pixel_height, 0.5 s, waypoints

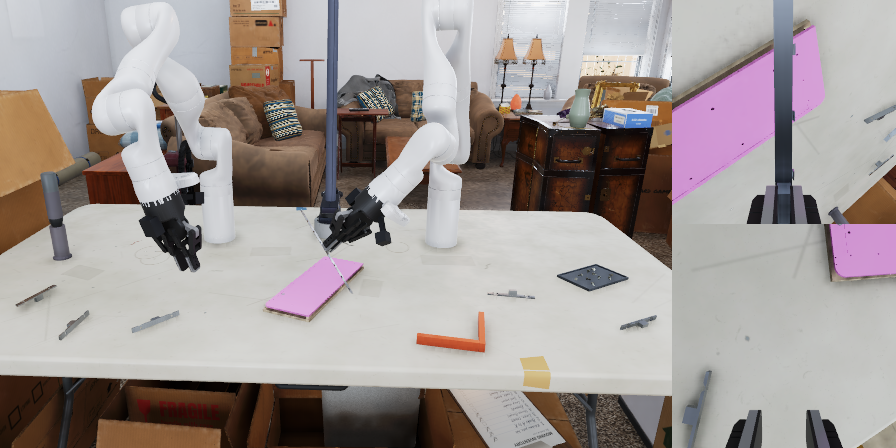R -301 432 1017, 25 96 11, 84 -16 -52, 26. L -4 439 1138, -69 72 4, -57 -51 -64, 7. Camera 585, 0 33 94, 100 0 0

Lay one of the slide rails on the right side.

R137279114503520515500 L320244137524471484494
